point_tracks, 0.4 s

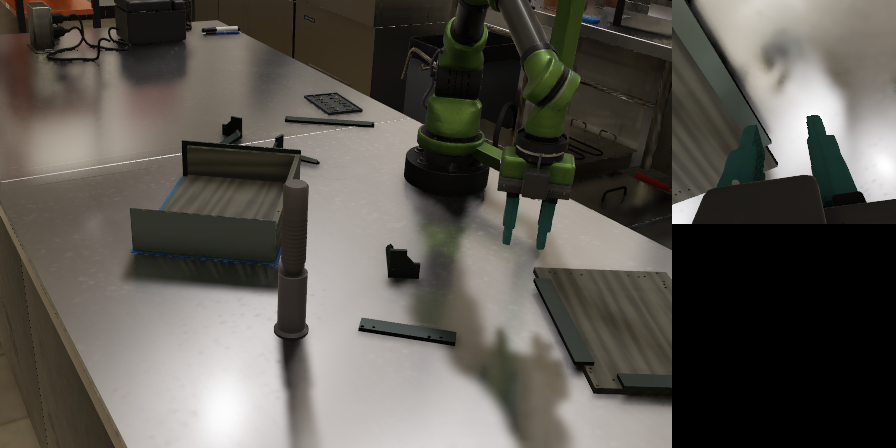R 267 16 1088, -4 89 46, -97 -14 18, 36. Camera 604, 5 -89 -44
0: (537.6, 156.1, 1.032)
1: (543.6, 237.5, 1.083)
2: (503.6, 231.8, 1.093)

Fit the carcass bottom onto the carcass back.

0: (575.7, 205.8, 1.025)
1: (578.9, 284.1, 1.079)
2: (539.3, 281.7, 1.079)
